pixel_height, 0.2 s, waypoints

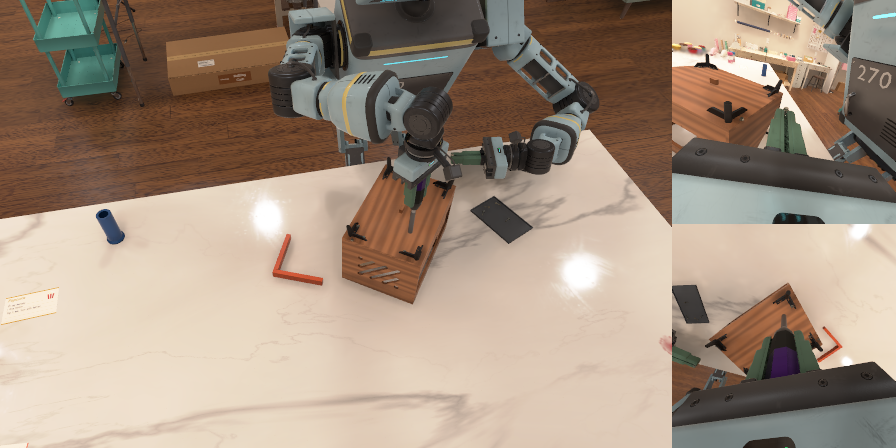R 158 752 713, 1 100 0, -70 1 -72, 29. L 303 884 972, -100 7 6, 6 0 100, 2. Base. Camera 1082, -1 76 65, 100 1 0

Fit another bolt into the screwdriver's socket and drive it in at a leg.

R423179336500500500471 L455157197500500500503 B500500500
